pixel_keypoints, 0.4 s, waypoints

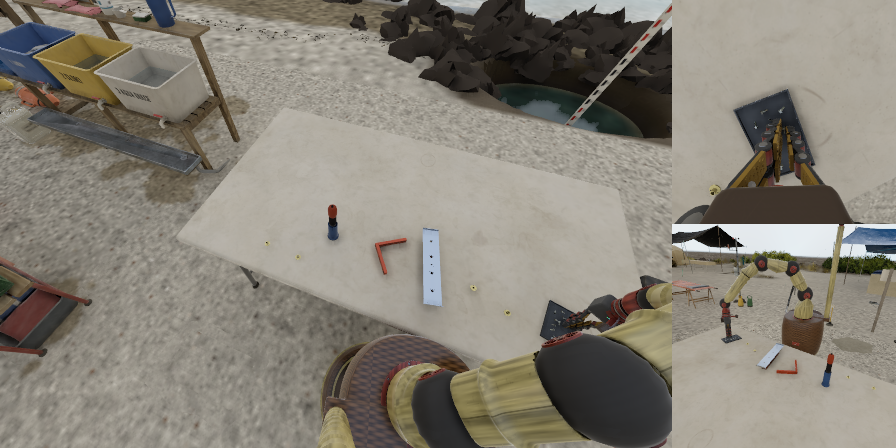R 799 337 855, 0 53 85, 59 68 -43, 6. Base. Camera 940, 0 -53 -85

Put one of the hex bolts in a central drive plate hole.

R759619517722628514734636517
